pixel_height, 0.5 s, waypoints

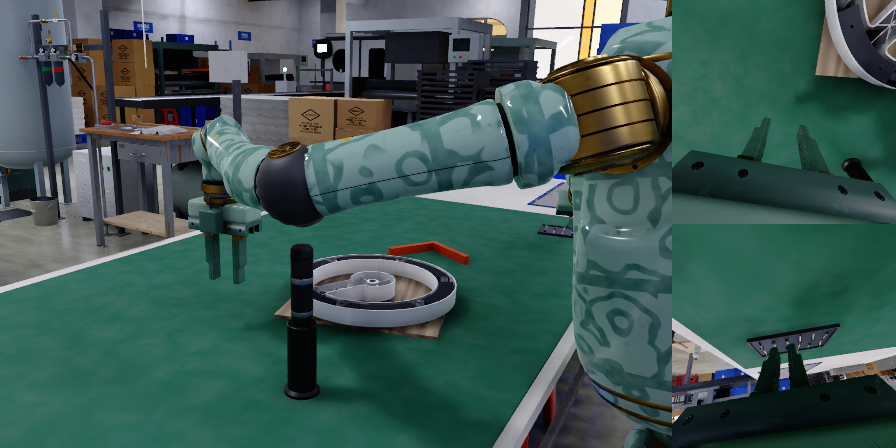R 628 374 1478, 23 71 67, -95 0 32, 12. L -174 320 909, 0 100 -1, 90 -1 -44, 38. Base. Camera 417, 0 25 97, 100 -1 0

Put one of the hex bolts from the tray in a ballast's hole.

R572229019500503500500 L226272097
